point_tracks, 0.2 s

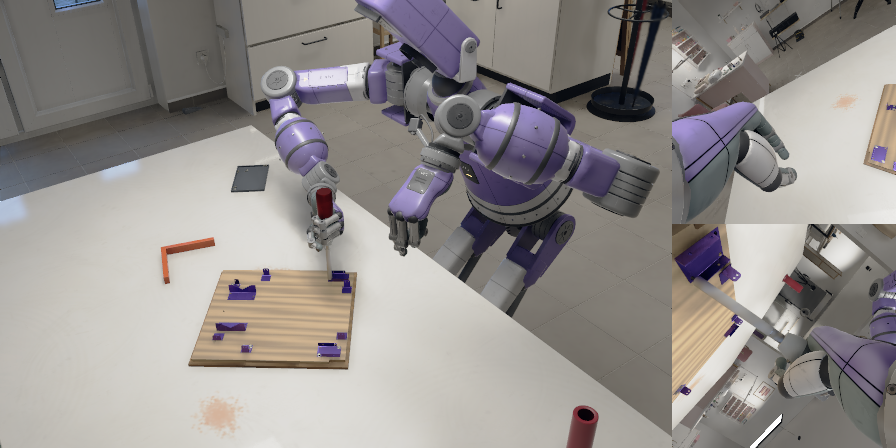R -60 37 1462, -57 50 -66, 82 30 -49, 0, tips 35 64 102, 21 40 65, 6 40 65, -10 38 59. L 121 34 1153, 6 84 55, 68 -43 59, 5, tips 15 -32 124, 15 -62 125, 7 -44 74, -10 -41 66. Base. Camera 983, -6 -84 -55
0: (338.6, 213.0, 1.540)
1: (302.6, 239.1, 1.467)
2: (310.2, 242.1, 1.457)
3: (0.035, 0.064, 0.102)
4: (0.021, 0.040, 0.065)
5: (0.006, 0.040, 0.065)
6: (-0.010, 0.038, 0.059)
10: (408.0, 181.0, 1.087)
11: (412.5, 240.2, 1.160)
12: (403.1, 247.1, 1.145)
13: (0.015, -0.032, 0.124)
14: (0.015, -0.062, 0.125)
15: (0.007, -0.044, 0.074)
16: (-0.010, -0.041, 0.066)
base: (0.000, 0.000, 0.000)

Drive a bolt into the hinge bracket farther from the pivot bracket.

0: (338.6, 213.5, 1.541)
1: (302.7, 240.0, 1.468)
2: (310.2, 242.9, 1.458)
3: (0.034, 0.064, 0.102)
4: (0.021, 0.047, 0.059)
5: (0.006, 0.048, 0.060)
6: (-0.010, 0.042, 0.055)
10: (408.0, 180.7, 1.087)
11: (412.5, 240.0, 1.160)
12: (403.2, 246.9, 1.145)
